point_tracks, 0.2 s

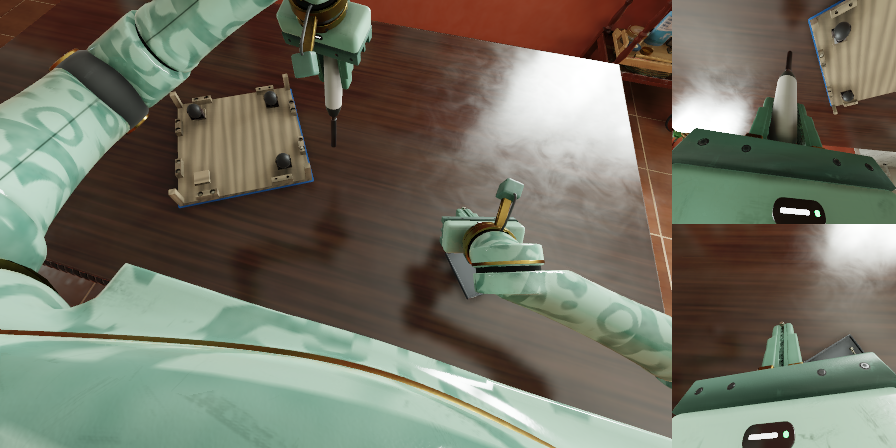R 243 -16 552, 15 -35 93, 99 2 -16, 3. L -2 -240 470, 13 16 98, -90 -39 18, 30. Base. Camera 1321, 0 -44 -90
0: (483.1, 239.9, 0.441)
1: (456.6, 214.6, 0.554)
2: (469.1, 214.7, 0.551)
10: (320.9, 9.5, 0.353)
11: (320.3, 70.3, 0.475)
12: (348.0, 79.2, 0.466)
base: (0.000, 0.000, 0.000)

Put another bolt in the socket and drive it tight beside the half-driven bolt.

0: (452.1, 243.3, 0.462)
1: (437.6, 200.2, 0.556)
2: (451.5, 201.5, 0.552)
10: (356.7, 8.7, 0.329)
11: (355.4, 75.7, 0.448)
12: (367.4, 79.3, 0.444)
